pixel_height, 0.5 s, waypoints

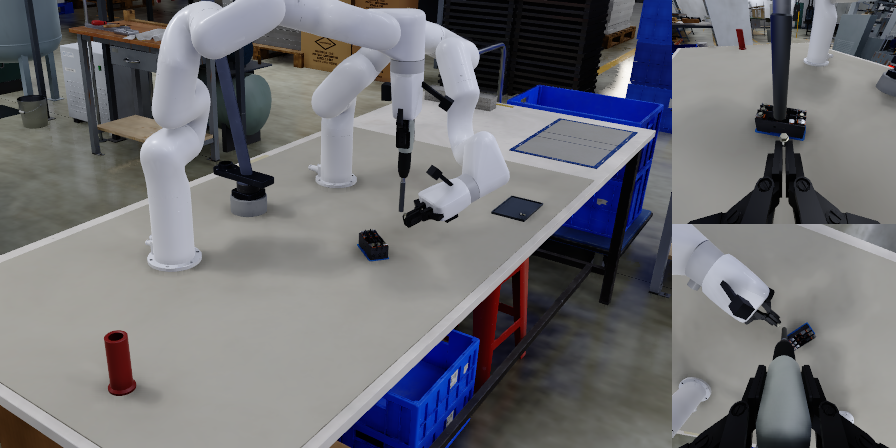R 171 499 1605, 3 100 0, -32 1 -95, 36. L 206 719 1629, -85 31 -44, -47 -4 88, 3. Camera 788, 1 41 91, 100 -2 0

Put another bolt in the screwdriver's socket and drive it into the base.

R405134290500500500464 L408221063492507504497
